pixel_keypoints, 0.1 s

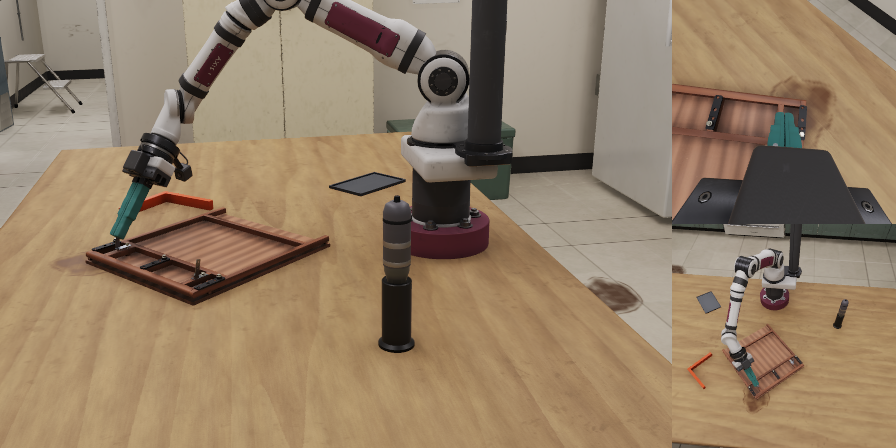R -368 12 1347, -37 90 -22, -79 -18 59, 0. Camera 1254, -2 -95 -33

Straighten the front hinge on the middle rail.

R314416499288510499280507499
